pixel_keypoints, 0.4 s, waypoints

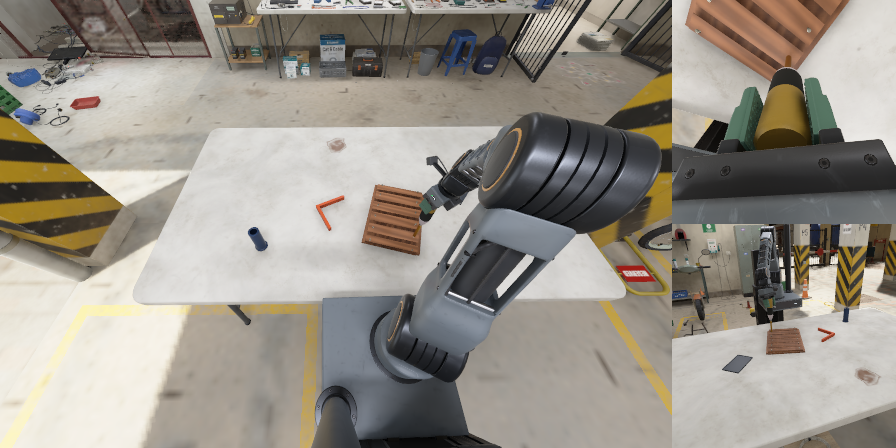R 299 -61 705, -12 36 93, 87 -42 27, 38. Base. Camera 773, 0 -55 -83

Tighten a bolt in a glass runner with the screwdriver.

R616440500587474501599465498 B500500500
